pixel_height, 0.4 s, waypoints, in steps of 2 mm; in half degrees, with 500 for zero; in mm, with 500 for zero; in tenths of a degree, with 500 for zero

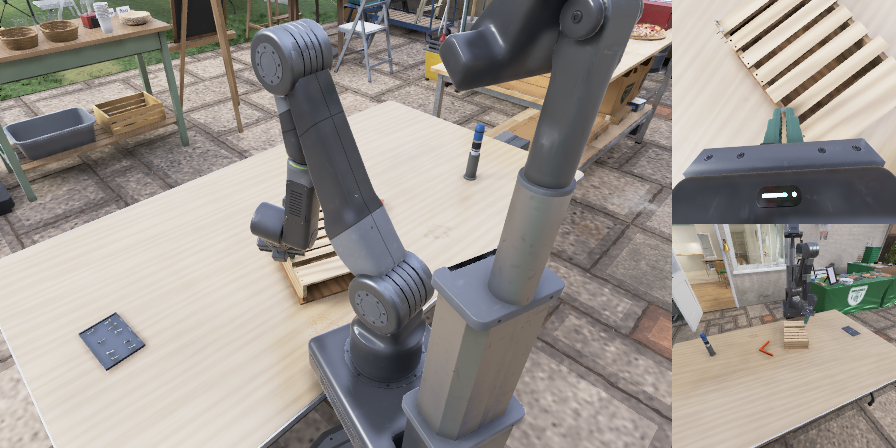R -122 770 880, 7 85 52, 99 2 -16, 6. Base. Camera 1645, 0 61 79, 100 0 0

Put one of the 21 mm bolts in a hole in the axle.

R289253437500500500494 B500500500
